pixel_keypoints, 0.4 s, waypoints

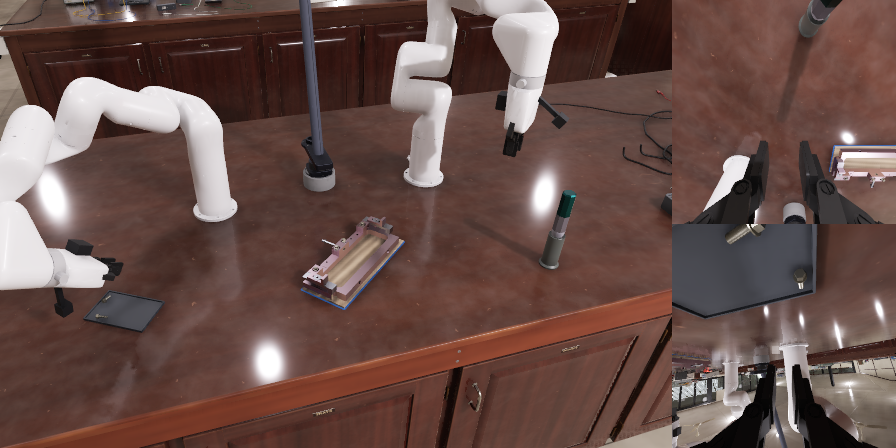R -503 95 1139, 33 7 94, -87 -37 33, 16. L 434 -197 1259, 1 82 58, -55 49 -68, 30. Camera 839, 0 -82 -58

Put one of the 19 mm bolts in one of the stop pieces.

R222608508268596513254588508 L685308500
